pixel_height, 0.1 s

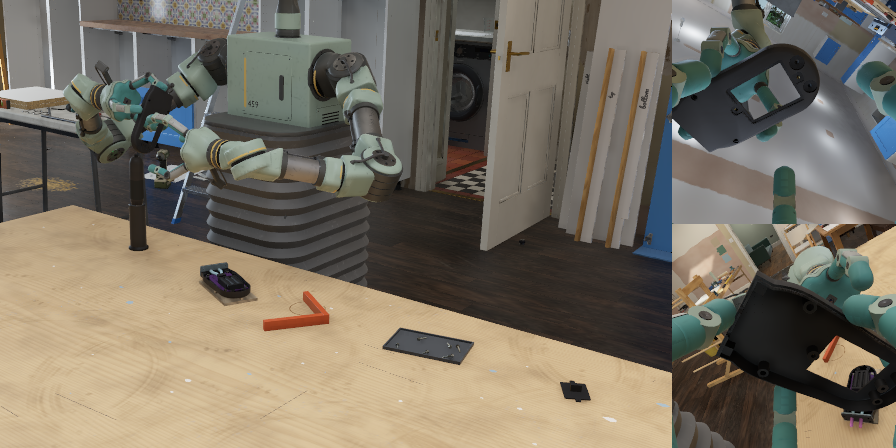R -384 320 1901, 80 0 -59, -29 87 -40, 77, tips 0 -42 146, 42 26 146, -41 25 146. L -351 385 1828, -81 0 59, -29 87 -40, 102, tips 0 59 147, 52 -29 147, -51 -29 147. Base. Camera 689, 1 29 96, 100 -3 0

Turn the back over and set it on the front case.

R153105369500500500485t500504500i486497498m514497498 L163142304500500500501t500500500i500499500m500499500 B500500500
